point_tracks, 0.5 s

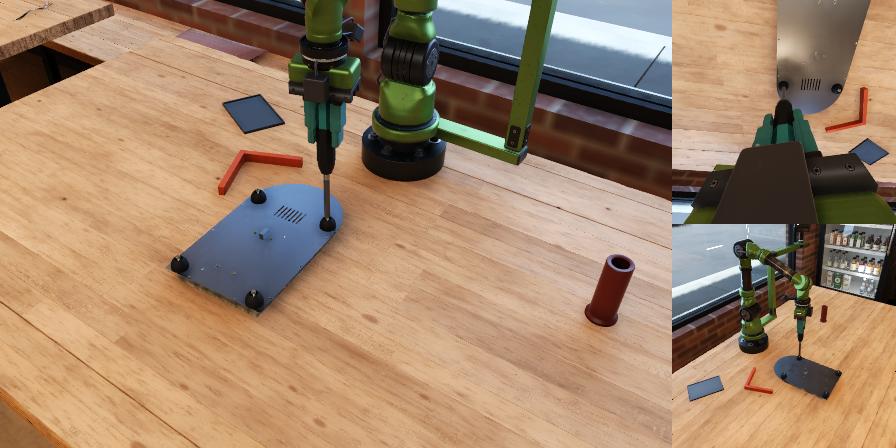R -16 -137 973, 0 77 63, -95 -19 24, 28. Camera 720, 0 -77 -63
0: (323.4, 60.5, 0.897)
1: (339.3, 136.1, 0.967)
2: (310.1, 131.1, 0.979)

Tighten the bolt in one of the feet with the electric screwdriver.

0: (326.3, 60.3, 0.900)
1: (333.5, 134.3, 0.973)
2: (321.0, 132.2, 0.978)
